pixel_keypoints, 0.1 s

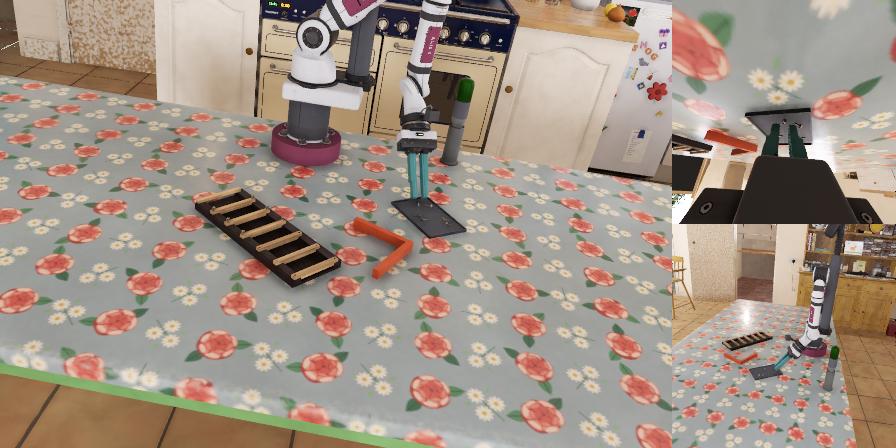R 182 -68 1354, 2 99 -16, 98 1 21, 12. Camera 644, 12 -85 -51

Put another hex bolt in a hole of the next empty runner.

R581377502575454502588456501
